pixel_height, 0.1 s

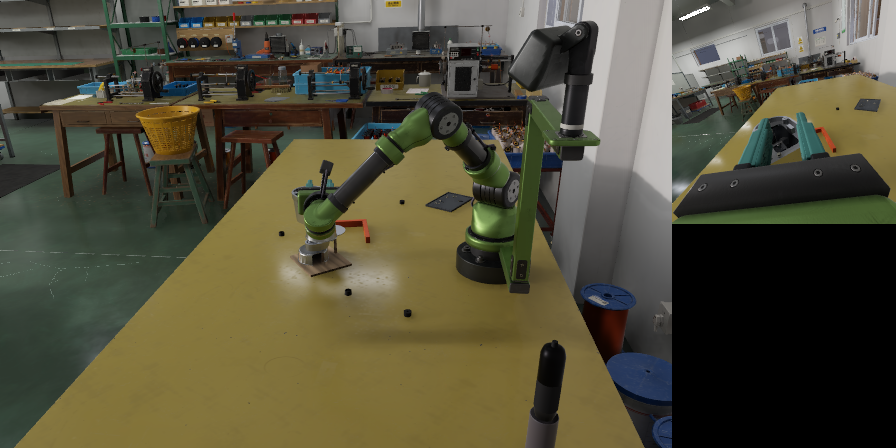R -54 416 1205, -3 1 100, 100 2 3, 35. Camera 648, -1 39 92, 100 4 0

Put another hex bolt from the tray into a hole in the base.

R329180238492517510501
